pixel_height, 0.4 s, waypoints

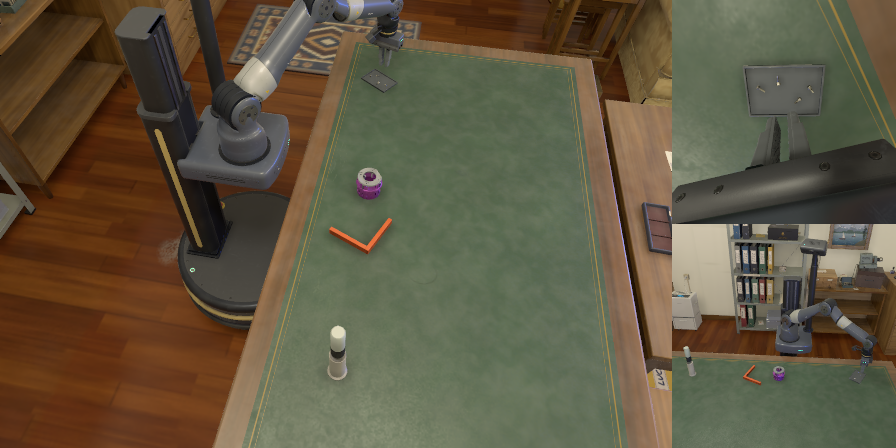R 179 1131 1562, 0 100 0, -87 0 49, 12. Base. Camera 1205, 0 80 59, 100 0 0

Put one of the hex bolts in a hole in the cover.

R380075030500521500500
